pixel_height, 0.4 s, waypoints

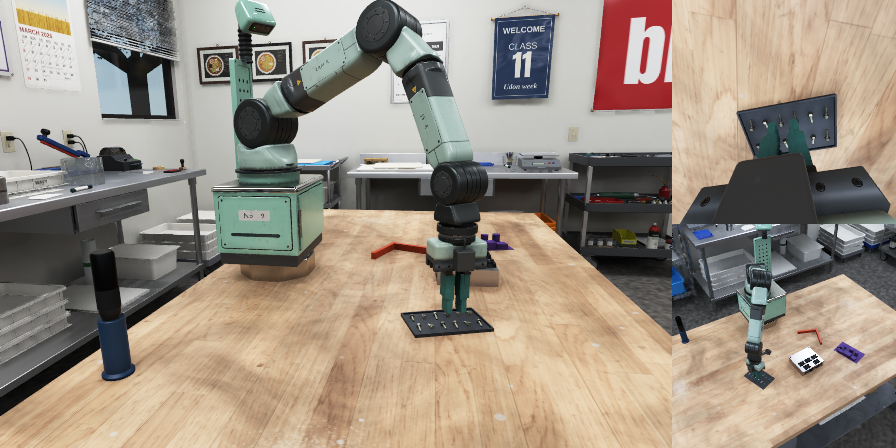R 208 325 757, 0 100 0, -99 0 -12, 15. Camera 372, 0 22 98, 100 2 0

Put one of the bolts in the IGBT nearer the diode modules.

R452313022500502500500
